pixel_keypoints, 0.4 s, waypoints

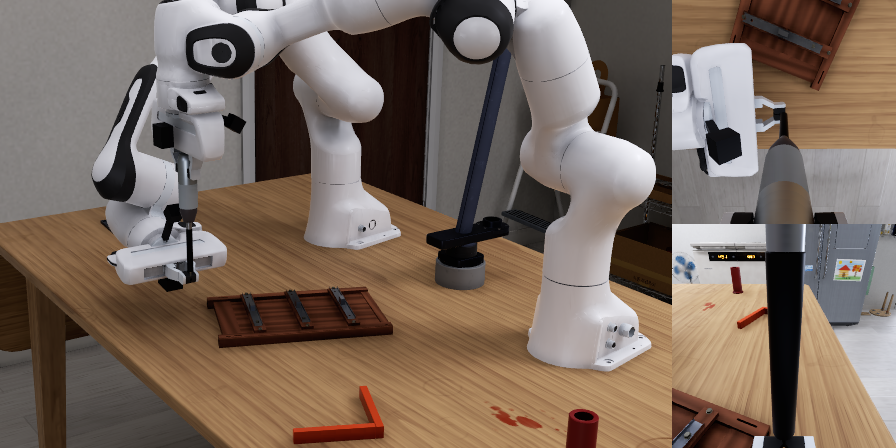R -258 92 1865, 55 42 -72, -82 16 -54, 1. L -249 -93 1796, 0 95 32, 56 26 -79, 32. Camera 774, 2 -95 -31

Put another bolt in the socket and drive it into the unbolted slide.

R322531500355575499348577501 L349310500355417507350412493
